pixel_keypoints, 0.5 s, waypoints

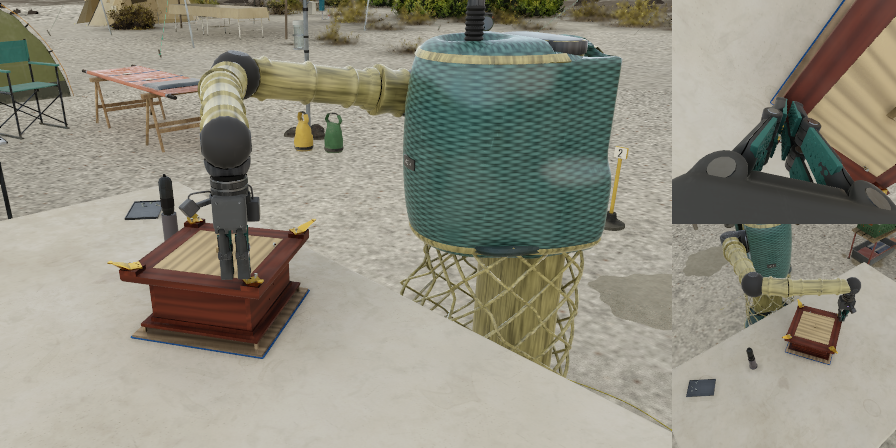R -180 79 1110, 1 93 38, -7 -38 92, 6. Base. Camera 661, -1 -93 -37

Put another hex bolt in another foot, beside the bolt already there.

R370484502395576505396568500 B500500500
